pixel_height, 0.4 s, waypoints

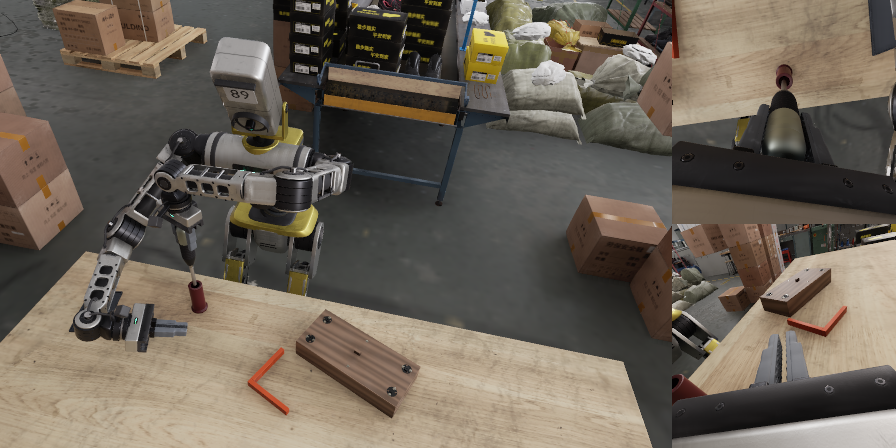R -320 932 660, 97 21 14, 15 0 -99, 7. L -338 805 842, 0 100 0, -83 0 56, 36. Base. Camera 1077, 5 65 76, 100 -7 0

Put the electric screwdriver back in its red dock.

R181328145500501500501 L188257212500500500490 B500500500
